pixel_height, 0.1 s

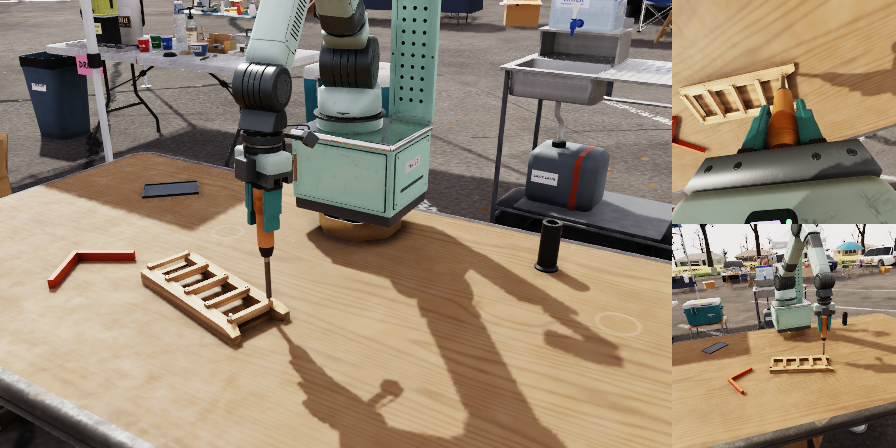R -123 425 988, -4 100 -4, 68 0 -73, 34. Camera 616, 0 40 92, 100 0 0

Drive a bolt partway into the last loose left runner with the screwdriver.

R263221186500500500466
